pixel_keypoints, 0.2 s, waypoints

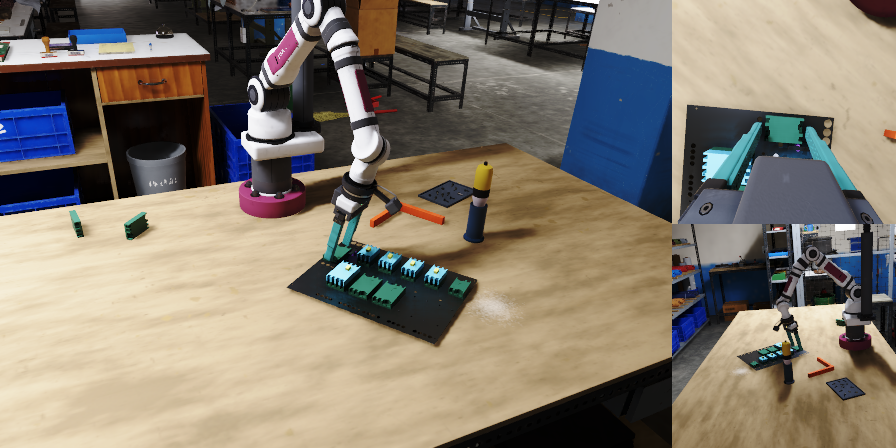R 6 49 1160, -25 79 57, 51 -39 76, 64. Camera 621, 2 -88 -47

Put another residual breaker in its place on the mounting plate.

R509453497482536490506508501
